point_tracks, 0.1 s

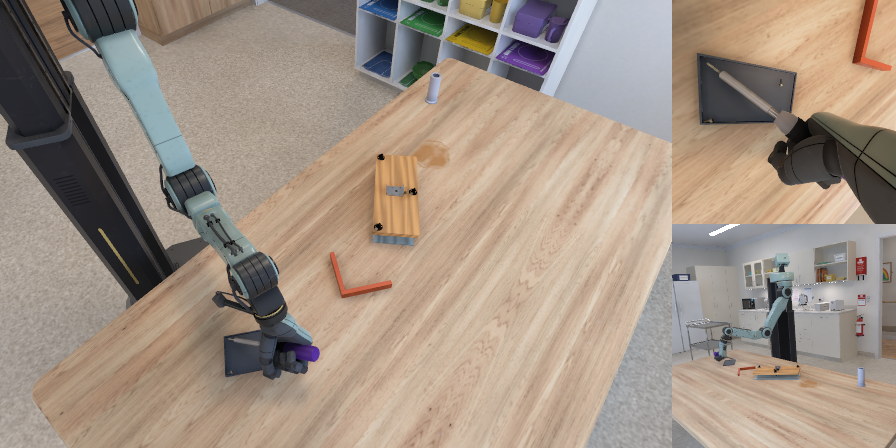R -116 334 871, -7 99 -7, 52 10 85, 0, tips 44 76 123, 27 49 77, 7 48 77, -13 45 71. Base. Camera 945, 0 -63 -78
0: (283.1, 325.9, 0.880)
1: (275.5, 385.9, 0.863)
2: (281.6, 383.7, 0.880)
3: (0.044, 0.076, 0.123)
4: (0.027, 0.049, 0.077)
5: (0.007, 0.048, 0.077)
6: (-0.013, 0.045, 0.071)
base: (0.000, 0.000, 0.000)

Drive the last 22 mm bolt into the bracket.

0: (282.4, 326.2, 0.877)
1: (276.4, 385.9, 0.864)
2: (282.6, 383.2, 0.882)
3: (0.044, 0.077, 0.123)
4: (0.028, 0.056, 0.070)
5: (0.006, 0.055, 0.072)
6: (-0.014, 0.047, 0.068)
